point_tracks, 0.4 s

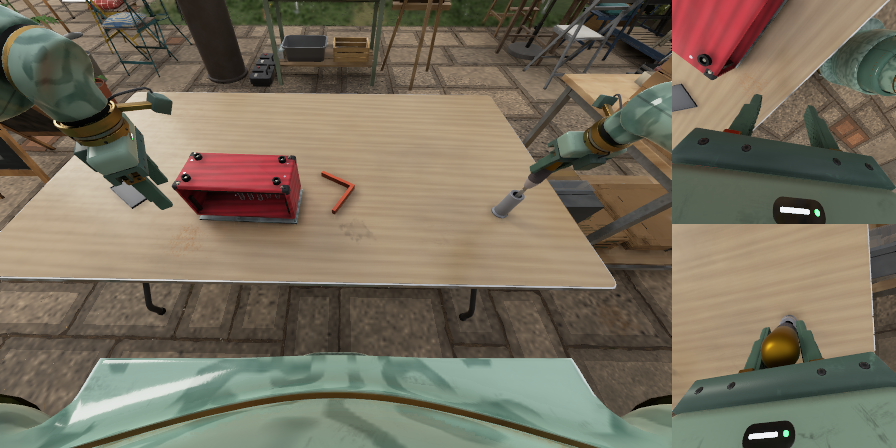R 531 -143 571, 1 21 98, 100 0 -1, 34. L -329 -64 421, 0 54 84, 49 73 -47, 60. Base. Head 0 57. Camera 592, 0 -54 -84
0: (597.1, 140.0, 0.453)
1: (532.9, 166.9, 0.571)
2: (554.1, 167.0, 0.570)
10: (104.5, 132.4, 0.320)
11: (162.5, 203.5, 0.402)
12: (157.6, 175.4, 0.440)
base: (0.000, 0.000, 0.000)
head: (0.000, 0.996)

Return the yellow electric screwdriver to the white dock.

0: (581.1, 153.1, 0.482)
1: (525.0, 176.1, 0.600)
2: (541.5, 176.2, 0.599)
10: (104.4, 132.5, 0.320)
11: (162.4, 203.6, 0.402)
12: (157.5, 175.4, 0.439)
